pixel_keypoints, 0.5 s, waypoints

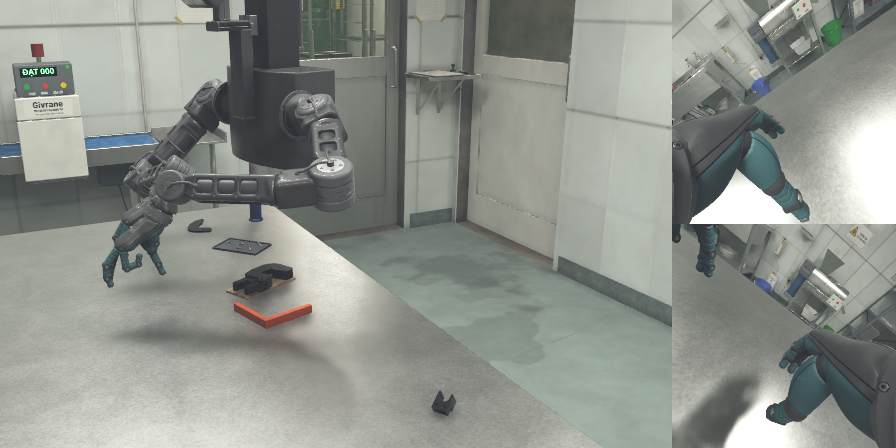R -507 67 1832, -5 96 27, -89 7 -44, 57, tips 15 11 125, 23 82 126, 6 83 125, -10 40 66. L -455 117 1617, 2 95 32, 89 -17 43, 96, tips 15 12 123, 23 -105 124, 7 -106 125, -10 -41 66. Base. Camera 700, -1 -95 -30

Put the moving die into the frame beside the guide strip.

R303470500321534501288539499t500500500i501501500m500501500r500500500 L315534446347591463301623448t500500500m500500500r500500500 B500500500
